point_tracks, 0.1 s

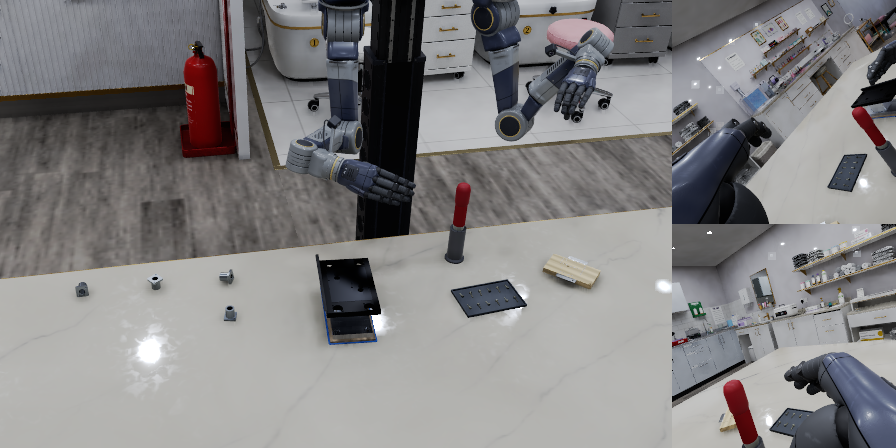R 145 -94 1800, 85 28 44, 40 19 -90, 96, tips 15 -12 123, 21 106 124, 4 106 125, -13 107 121, -28 104 102. L 555 -260 1888, -25 96 13, 38 -2 92, 96, tips 15 35 107, 21 -129 108, 4 -129 109, -13 -130 106, -30 -122 87. Base. Camera 1149, 2 -82 -57
0: (353.7, 166.9, 1.748)
1: (385.6, 179.5, 1.852)
2: (408.9, 186.6, 1.748)
3: (0.015, -0.012, 0.123)
4: (0.021, 0.106, 0.124)
5: (0.004, 0.106, 0.125)
6: (-0.013, 0.107, 0.121)
7: (-0.028, 0.104, 0.102)
10: (574.8, 69.0, 1.873)
11: (563.5, 119.6, 1.942)
12: (558.1, 114.6, 1.835)
13: (0.015, 0.035, 0.107)
14: (0.021, -0.129, 0.108)
15: (0.004, -0.129, 0.109)
16: (-0.013, -0.130, 0.106)
17: (-0.030, -0.122, 0.087)
base: (0.000, 0.000, 0.000)

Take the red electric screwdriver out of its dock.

0: (362.3, 184.8, 1.756)
1: (398.2, 184.9, 1.854)
2: (419.5, 197.2, 1.750)
4: (0.021, 0.105, 0.125)
5: (0.004, 0.105, 0.125)
7: (-0.028, 0.104, 0.103)
10: (574.8, 68.9, 1.873)
11: (563.4, 119.5, 1.942)
12: (558.1, 114.5, 1.835)
13: (0.015, 0.036, 0.107)
14: (0.021, -0.128, 0.108)
15: (0.004, -0.129, 0.110)
17: (-0.030, -0.124, 0.085)
